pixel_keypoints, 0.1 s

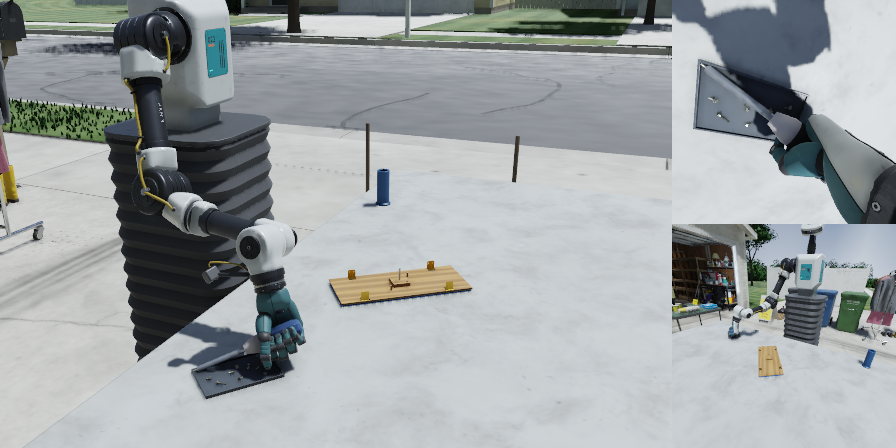R -103 255 1196, 20 77 -60, 11 59 80, 0, tips 36 63 103, 20 35 70, 5 34 70, -9 31 65, -22 30 64. Base. Camera 692, -1 -94 -35

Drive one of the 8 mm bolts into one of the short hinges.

R435623500443704500445711500t499502499i502510484m500511490r499513489l500509482 B500500500
